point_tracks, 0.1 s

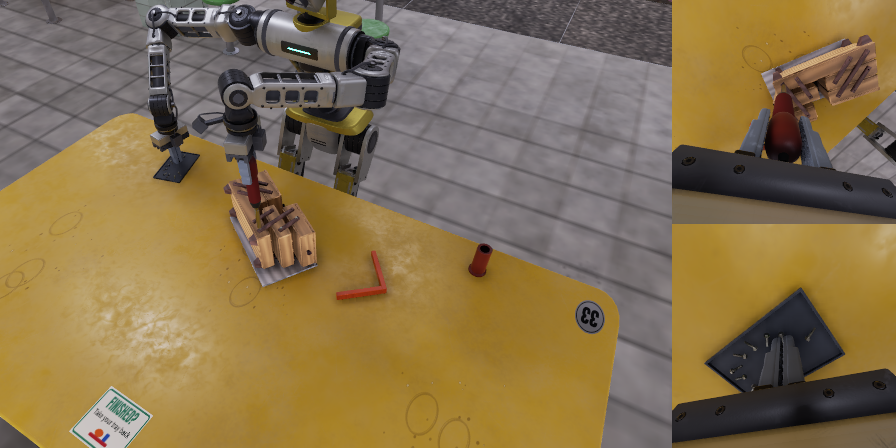R -539 -221 1565, 0 68 73, 63 -57 53, 2. L -195 -115 1037, -1 69 73, 14 -72 68, 34. Base. Camera 1008, 0 -68 -73
0: (167.0, 128.6, 1.478)
1: (173.7, 159.6, 1.560)
2: (178.9, 156.5, 1.571)
10: (241.1, 127.2, 0.949)
11: (251.6, 164.2, 1.055)
12: (245.1, 179.8, 1.018)
base: (0.000, 0.000, 0.000)

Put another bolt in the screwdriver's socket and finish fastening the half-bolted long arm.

0: (166.7, 128.1, 1.476)
1: (173.6, 159.1, 1.558)
2: (178.5, 156.1, 1.569)
10: (241.5, 127.3, 0.950)
11: (249.7, 169.1, 1.044)
12: (247.3, 174.9, 1.030)
